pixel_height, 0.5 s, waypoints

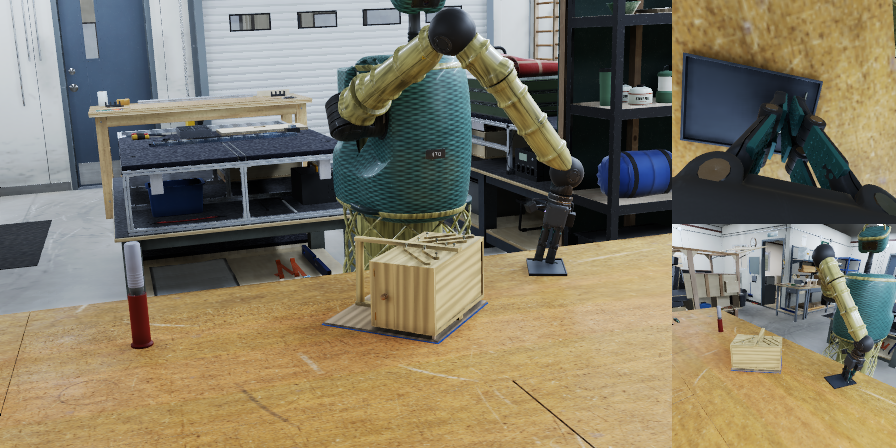R 536 600 2122, -22 97 5, 27 1 96, 6. Base. Camera 626, -1 22 97, 100 5 0

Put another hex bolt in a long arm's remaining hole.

R543250039500503499498 B500500500
